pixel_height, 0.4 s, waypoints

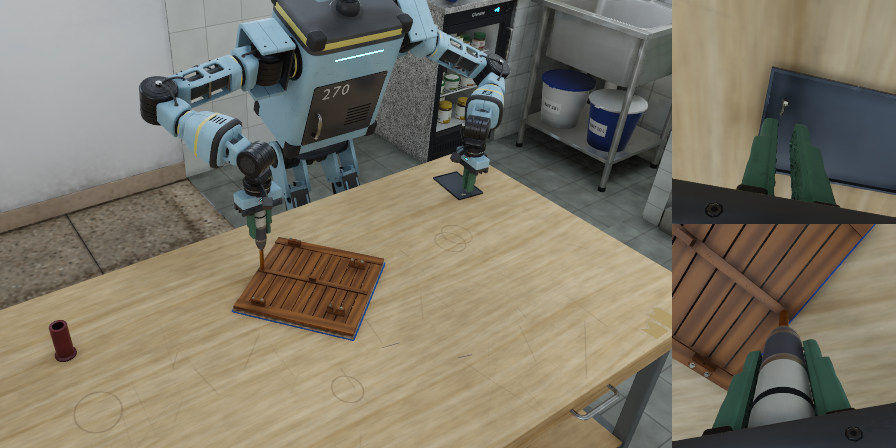R -169 997 1397, 1 100 -1, -82 0 -57, 31. L 450 1112 1825, 0 100 0, -45 0 89, 12. Base. Camera 1143, 1 57 82, 100 -3 0

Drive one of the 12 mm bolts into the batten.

R259231141500500500470 L467185031 B500500500
